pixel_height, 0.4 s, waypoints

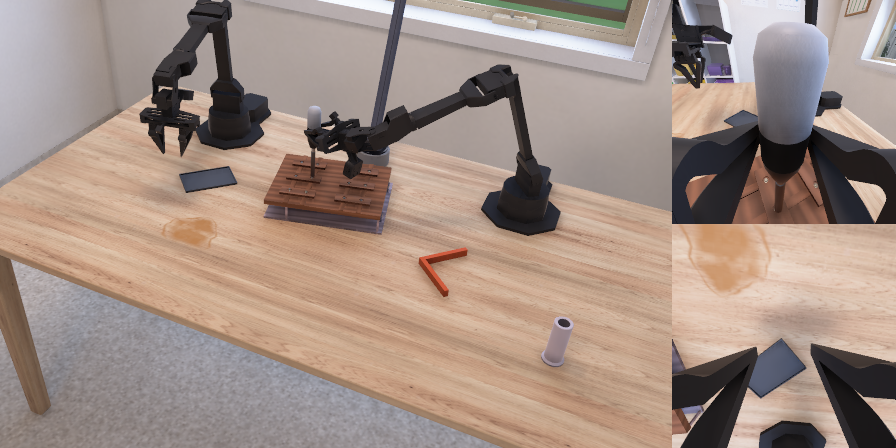R -389 929 1577, 0 100 0, -97 0 24, 48. L -25 877 1613, -76 26 60, 63 0 78, 36. Camera 1085, 2 59 81, 100 -4 0

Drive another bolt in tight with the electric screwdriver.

R172149155500500500499 L312131208500501500490
